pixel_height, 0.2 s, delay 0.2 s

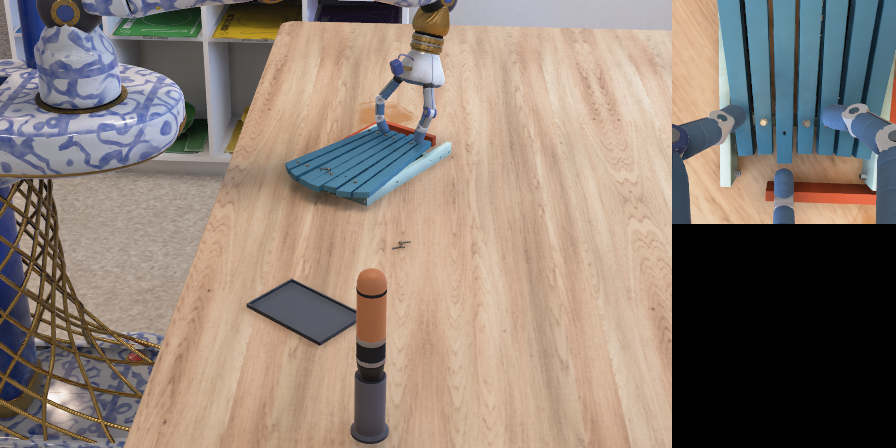R 133 852 1911, -20 94 -27, -42 17 89, 70, tips 0 -43 147, 37 21 146, -37 21 147. Base. Camera 903, 0 48 88, 100 0 0

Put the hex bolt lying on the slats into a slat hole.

R405131050500500500501t500500500i500501500m500500500 B500500500
